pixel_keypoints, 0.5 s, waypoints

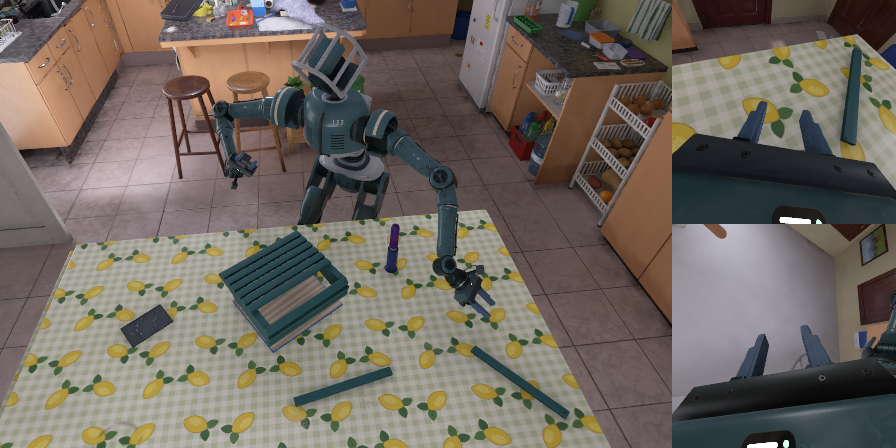R -335 -248 1673, 45 -11 -89, 79 51 34, 46. L 507 280 1453, 73 68 8, -50 61 -62, 46. Base. Camera 1283, -2 -72 -70

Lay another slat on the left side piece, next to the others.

R404412500 L625588500 B476565413
